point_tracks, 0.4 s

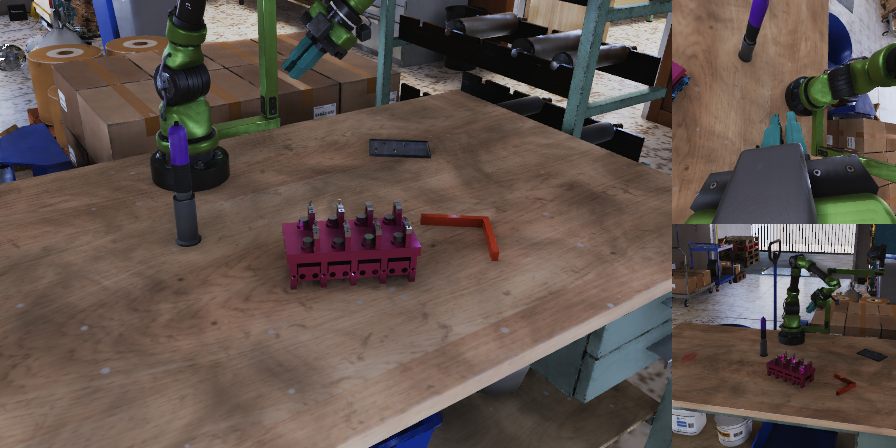R -80 -290 1219, -69 65 32, -62 -76 22, 10. Camera 631, 2 -87 -49
0: (336.5, 19.5, 1.181)
1: (297.1, 73.5, 1.215)
2: (287.4, 62.1, 1.222)

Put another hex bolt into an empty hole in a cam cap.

0: (355.9, 25.0, 1.263)
1: (320.5, 74.6, 1.250)
2: (308.8, 64.9, 1.254)
